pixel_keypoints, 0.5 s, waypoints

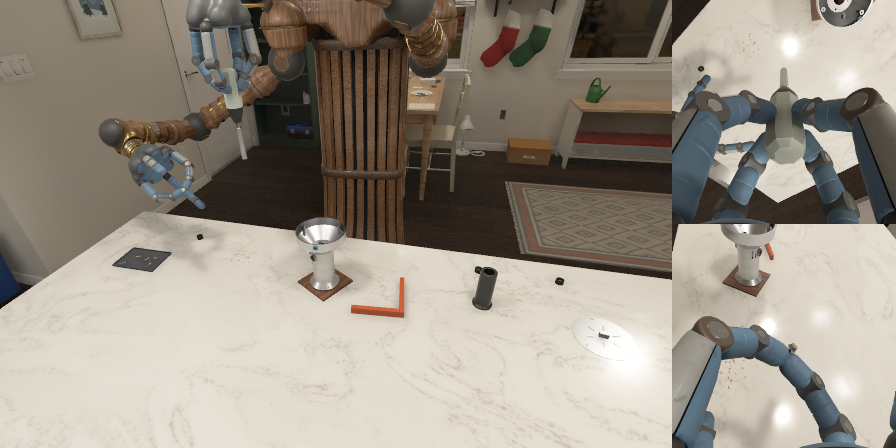R -411 -88 969, 78 61 -17, -63 75 -20, 0, tips 0 -8 163, 131 0 169, 0 8 163, -132 0 168. L -230 -307 777, 4 85 52, 98 7 -18, 27, tips 0 23 177, 22 -1 177, -2 -24 177, -24 2 177. Base. Camera 1434, -5 -85 -53

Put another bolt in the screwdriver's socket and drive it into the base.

R346428518378439489373446481t500502499i499500501m500497498r501500500 L383195500402290502388289498t500479488i471500482m502530481r531498481 B500500500
